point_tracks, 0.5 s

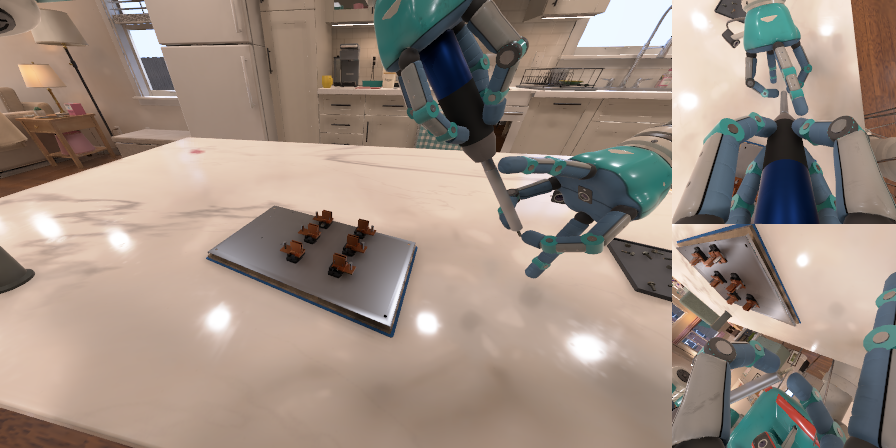R 206 10 258, -81 53 24, 12 55 -82, 14, tips 0 -14 111, 94 0 110, 0 13 111, -93 0 111. L 127 -98 214, 58 75 30, 43 2 -90, 23, tips 0 19 122, 18 0 122, 0 -18 121, -19 0 122. Base. Camera 261, 0 -83 -56
0: (630.6, 170.8, 0.230)
1: (502.8, 223.9, 0.272)
2: (525.6, 240.9, 0.244)
3: (0.000, -0.014, 0.111)
4: (0.094, 0.000, 0.110)
5: (0.000, 0.013, 0.111)
6: (-0.093, 0.000, 0.111)
10: (406.1, -14.9, 0.178)
11: (491.9, 110.0, 0.194)
12: (447.7, 128.1, 0.233)
13: (0.000, 0.019, 0.122)
14: (0.018, 0.000, 0.122)
15: (0.000, -0.018, 0.121)
16: (-0.019, 0.000, 0.122)
base: (0.000, 0.000, 0.000)

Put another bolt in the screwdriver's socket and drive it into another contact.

0: (648.8, 164.4, 0.224)
1: (516.0, 219.9, 0.266)
2: (539.6, 236.1, 0.240)
3: (0.000, -0.013, 0.110)
4: (0.097, 0.000, 0.109)
5: (0.000, 0.011, 0.110)
6: (-0.096, 0.000, 0.109)
10: (403.2, -20.7, 0.177)
11: (480.8, 108.9, 0.200)
12: (452.1, 121.3, 0.226)
13: (0.000, -0.009, 0.104)
14: (-0.021, 0.000, 0.089)
15: (-0.001, 0.020, 0.090)
16: (0.021, 0.000, 0.084)
